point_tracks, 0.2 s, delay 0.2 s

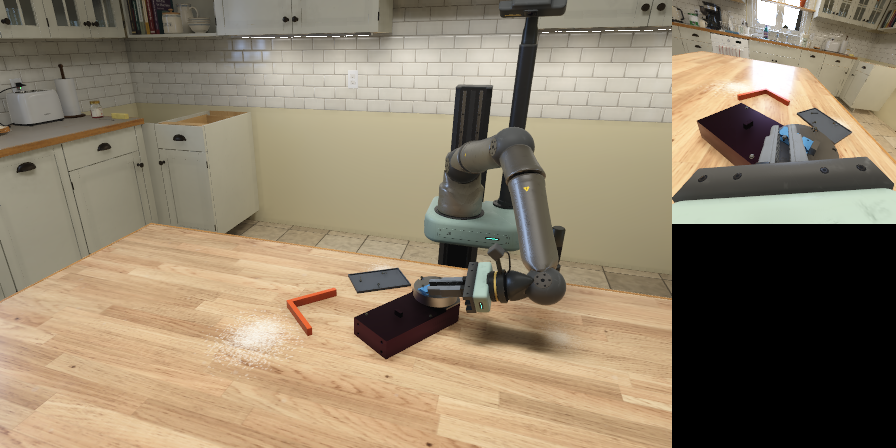R 220 141 992, -88 8 47, 34 -58 74, 12. Base. Camera 608, -2 -92 -38
0: (489.6, 285.4, 0.935)
1: (432.2, 291.1, 0.980)
2: (434.8, 281.3, 1.004)
base: (0.000, 0.000, 0.000)

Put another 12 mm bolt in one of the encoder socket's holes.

0: (491.3, 279.3, 0.929)
1: (433.9, 286.0, 0.977)
2: (436.8, 276.4, 1.001)
